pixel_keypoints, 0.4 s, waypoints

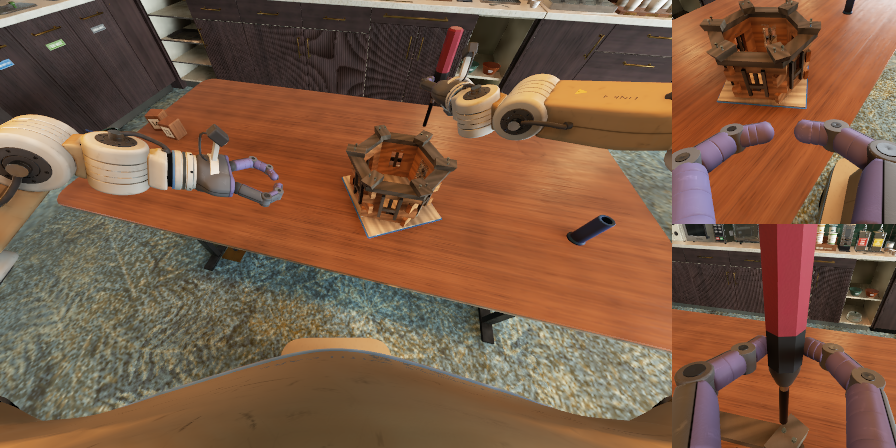R 263 -364 569, 4 -70 71, 100 5 -1, 23, tips 0 -19 145, 0 20 146. L -112 -85 452, 79 -1 61, 41 75 -52, 15, tips 0 16 130, 0 -15 130. Base. Head 0 55. Camera 592, 0 -57 -82

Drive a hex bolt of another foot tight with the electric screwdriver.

R602273460575258461586257467t500524489i500461478 L378425499i500500500 E500500
